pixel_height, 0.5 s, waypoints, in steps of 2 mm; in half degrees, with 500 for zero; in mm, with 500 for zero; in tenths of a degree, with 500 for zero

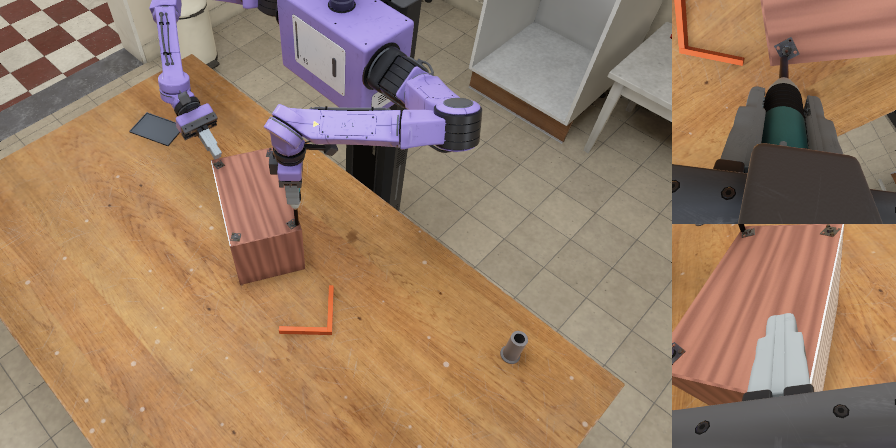R -311 1125 1042, 54 40 -74, -81 0 -59, 0. L -100 1057 855, 0 100 -1, 1 1 100, 31. Base. Camera 2122, 0 81 59, 100 0 0

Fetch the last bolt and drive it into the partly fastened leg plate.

R215152499500500500501 L293193531501500500469 B500500500
